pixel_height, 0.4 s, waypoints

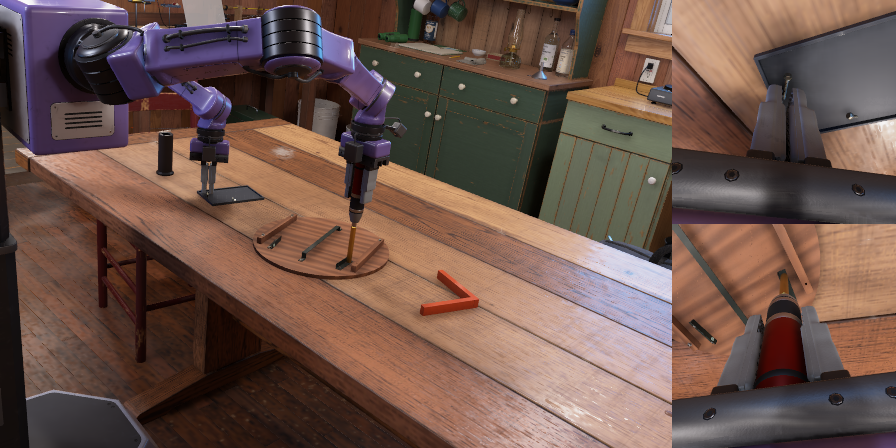R 103 472 1307, 0 100 0, 75 0 -66, 31. L -257 612 1616, 1 99 -11, 99 0 11, 7. Base. Camera 639, 5 38 92, 99 -12 0

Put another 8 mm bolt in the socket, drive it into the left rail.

R355198167521500494469 L207187027500500500502 B500500500
